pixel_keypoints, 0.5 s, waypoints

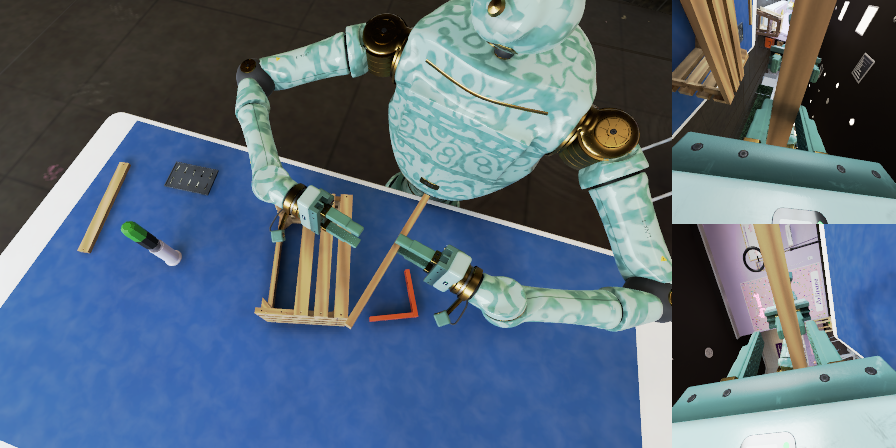R 37 23 635, 84 51 -20, -2 39 92, 56. L 130 41 635, -84 -49 24, -2 -42 -91, 30. Base. Camera 910, 2 -40 -92

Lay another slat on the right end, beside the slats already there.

R474476499524509498521529498 L613570502559516501556527488 B500500500
